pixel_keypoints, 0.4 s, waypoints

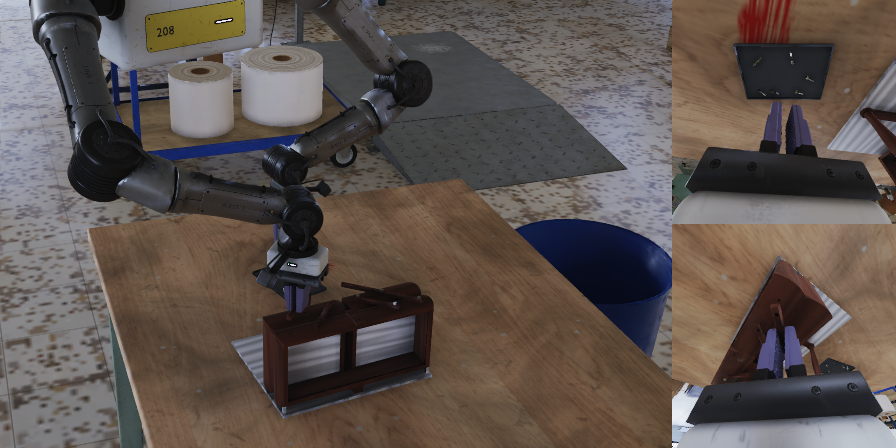R -67 134 1828, -2 89 46, -95 -16 27, 7. L -109 34 2228, -2 88 47, 43 43 -79, 10. Base. Camera 1174, 2 -89 -46

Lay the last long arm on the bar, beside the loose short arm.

R461538506467628507456625506 L448447500452528499445517501 B500500500
